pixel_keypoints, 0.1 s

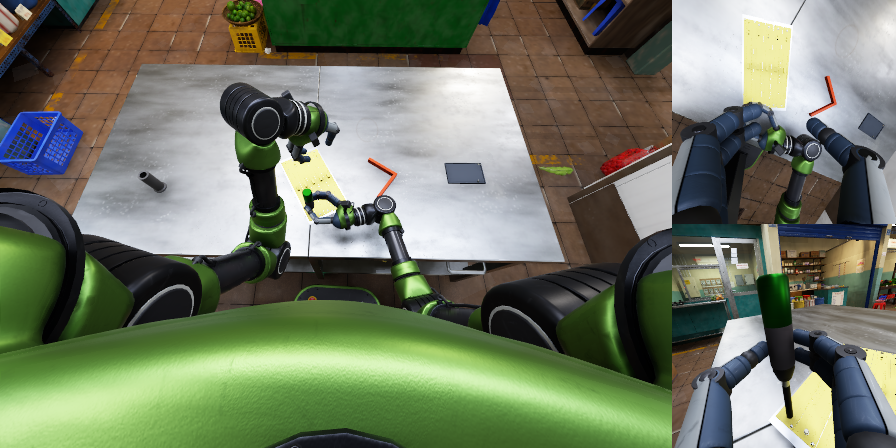R -79 -70 766, -92 -38 10, 39 -85 34, 23, tips 0 -24 145, 12 16 146, -12 17 146. L -49 -190 588, 9 7 99, 88 -47 -5, 49, tips 0 34 146, 12 -32 146, -12 -33 147. Base. Camera 1577, 0 -36 -93

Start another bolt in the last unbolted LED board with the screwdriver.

R509487499473472503477462496t500521492i500482492m500484493 L469350500491376500469394500t500499499i500500500m500500500 B500500500
